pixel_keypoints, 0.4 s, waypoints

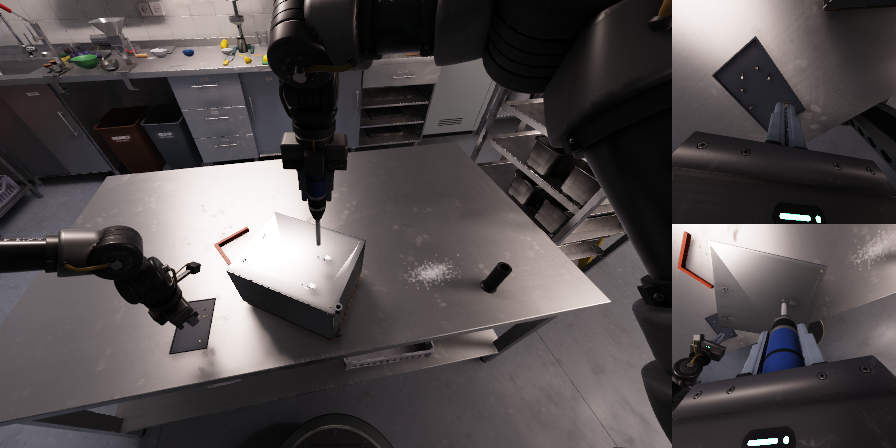R -39 -61 517, -3 68 73, 100 1 2, 37. L -376 251 668, 4 67 74, 78 45 -44, 2. Base. Camera 1496, 0 -68 -73

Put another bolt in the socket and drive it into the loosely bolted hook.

R499353465485439468495441470 L326580407362614428360608426 B500500500
